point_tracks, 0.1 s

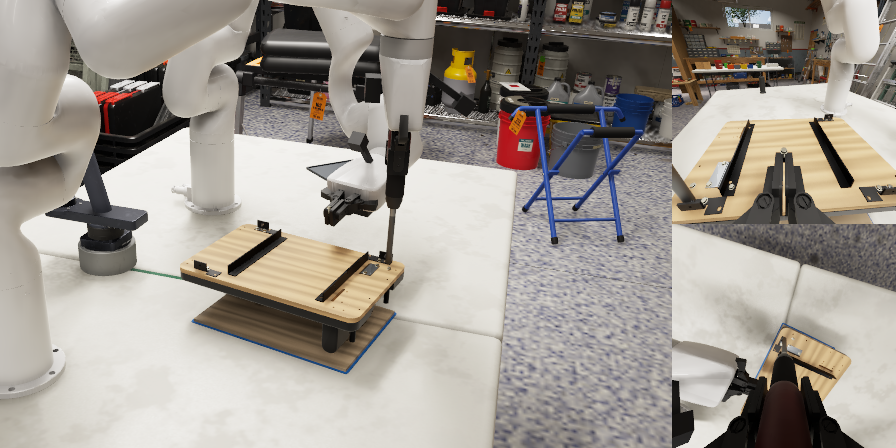R 93 -105 1063, -5 91 41, 0 41 -91, 33. L 0 -21 1173, -50 49 -71, -86 -25 44, 2. Camera 610, 5 -91 -40
0: (403.0, 74.6, 1.015)
1: (394.8, 148.2, 1.088)
2: (397.6, 159.3, 1.039)
10: (368.5, 178.4, 1.258)
11: (329.4, 208.7, 1.178)
12: (340.7, 211.8, 1.168)

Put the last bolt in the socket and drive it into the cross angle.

0: (403.4, 71.8, 1.013)
1: (395.9, 149.0, 1.071)
2: (396.9, 153.1, 1.053)
10: (368.5, 178.4, 1.258)
11: (329.9, 208.8, 1.177)
12: (340.2, 211.6, 1.168)
